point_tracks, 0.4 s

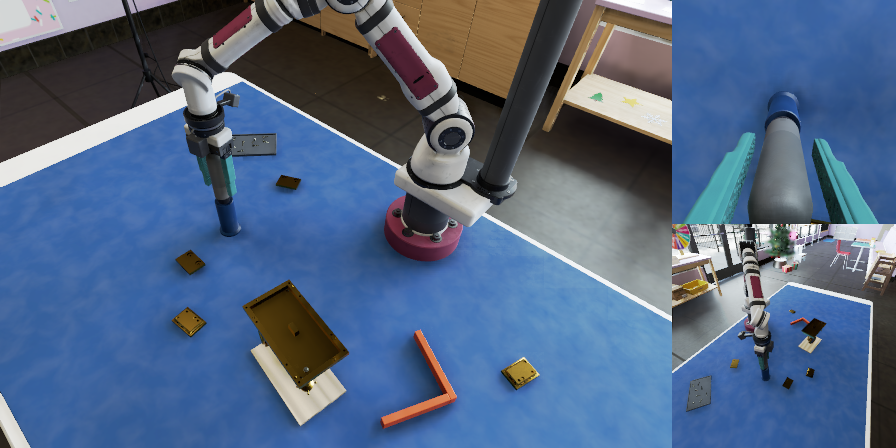R -238 -82 875, -3 69 73, 86 38 -33, 50. Camera 724, 2 -69 -73
0: (207.9, 134.1, 0.788)
1: (206.0, 177.3, 0.887)
2: (232.3, 189.3, 0.864)

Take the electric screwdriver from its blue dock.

0: (208.8, 135.5, 0.792)
1: (206.5, 178.3, 0.891)
2: (232.8, 190.3, 0.868)
